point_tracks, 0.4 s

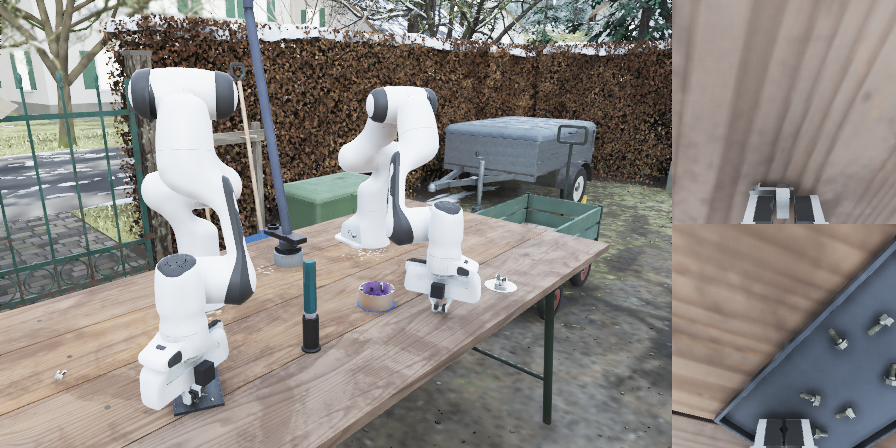R -286 339 952, 0 95 30, 46 -27 85, 2. L 284 223 1307, 0 95 30, 89 14 -43, 13. Camera 1387, 0 -95 -30
0: (184.6, 340.6, 0.916)
1: (186.6, 397.0, 0.943)
2: (194.6, 390.6, 0.962)
10: (442.3, 264.0, 1.271)
11: (445.4, 306.3, 1.300)
12: (433.4, 303.7, 1.314)

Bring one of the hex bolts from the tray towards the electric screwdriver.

0: (181.1, 324.6, 0.904)
1: (186.1, 381.3, 0.934)
2: (193.1, 375.4, 0.951)
10: (442.7, 257.8, 1.268)
11: (445.7, 300.3, 1.296)
12: (433.7, 297.8, 1.311)
